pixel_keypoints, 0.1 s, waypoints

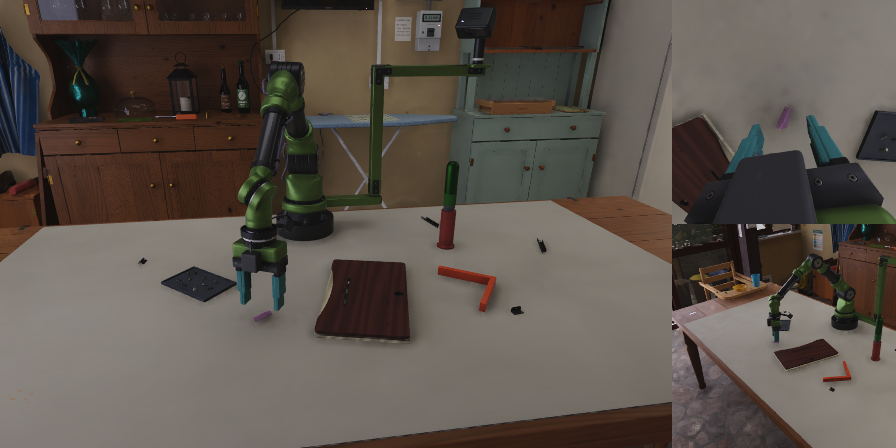R -147 150 902, -1 95 32, -95 -11 29, 62. Camera 507, 0 -93 -36

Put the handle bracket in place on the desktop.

R423527501444615504406607497
